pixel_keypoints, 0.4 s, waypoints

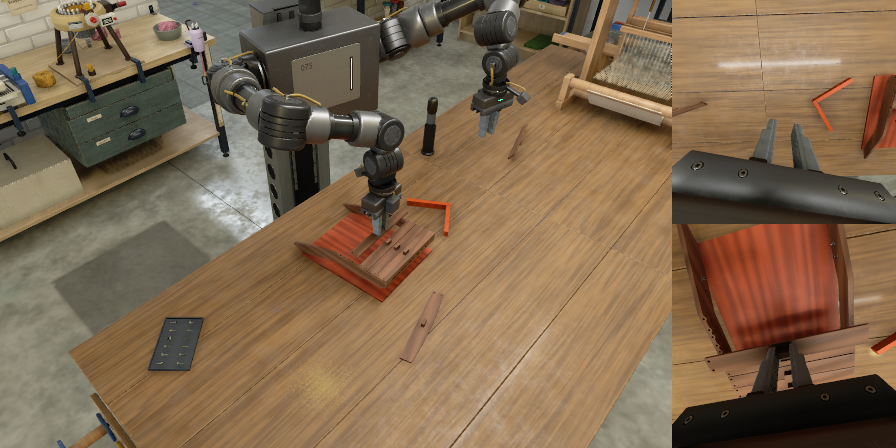R 116 9 1332, 2 75 66, 64 -52 57, 17. L 424 -262 1436, 3 75 66, -86 36 -37, 22. Base. Camera 1008, -3 -75 -66

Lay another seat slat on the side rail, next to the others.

R545451501541508504545502497 L656302500 B500500500
